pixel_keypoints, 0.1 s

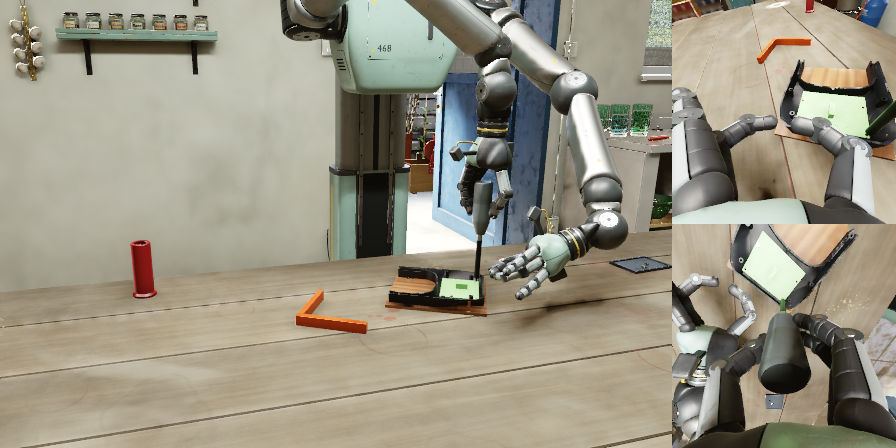R 305 -32 1170, -2 96 27, -49 -24 83, 26, tips 0 -23 144, 23 18 146, 0 22 146, -23 78 145. L 298 101 1090, -92 38 0, -2 -5 100, 14, tips 0 17 129, 23 -98 133, 0 -15 130, -23 -103 129. Base. Camera 1211, 0 -97 -26

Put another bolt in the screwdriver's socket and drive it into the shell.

R653388500652478505641472495t500528487i500476489m500475489r500500500 L712541500652575498656579503t500500500i500495495m500500500r500500500 B500500500
